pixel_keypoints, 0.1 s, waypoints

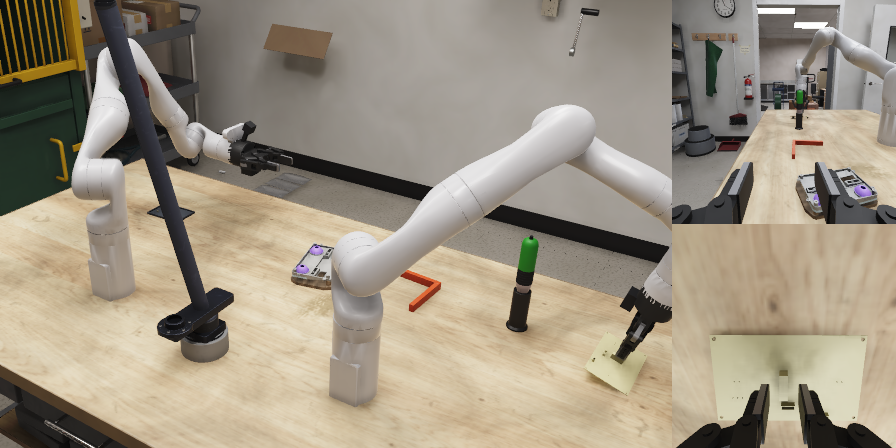R 593 247 1446, -22 78 59, -57 38 -73, 25. L -153 -164 1918, 85 26 -46, -53 37 -77, 52. Camera 917, 2 -89 -45

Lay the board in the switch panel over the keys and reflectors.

R813625506788678506782695507 L408394500435414500450402500
